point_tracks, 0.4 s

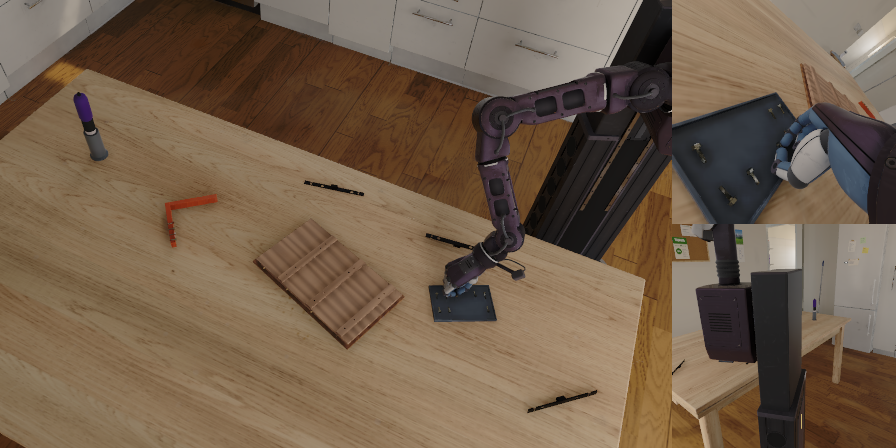R 285 168 1424, -10 63 77, -92 23 -31, 0, tips 15 31 90, 15 48 91, 6 36 59, -8 34 53, -18 33 48. Base. Camera 1208, 6 -62 -79
0: (467.6, 264.3, 1.331)
1: (457.4, 292.0, 1.427)
2: (450.2, 294.2, 1.421)
3: (0.015, 0.031, 0.090)
4: (0.015, 0.048, 0.091)
5: (0.006, 0.036, 0.059)
6: (-0.008, 0.034, 0.053)
7: (-0.018, 0.033, 0.048)
base: (0.000, 0.000, 0.000)

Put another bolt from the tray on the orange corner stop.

0: (468.8, 264.9, 1.332)
1: (460.1, 292.0, 1.428)
2: (452.9, 294.3, 1.423)
3: (0.015, 0.031, 0.091)
5: (0.006, 0.036, 0.061)
6: (-0.008, 0.034, 0.055)
7: (-0.018, 0.033, 0.050)
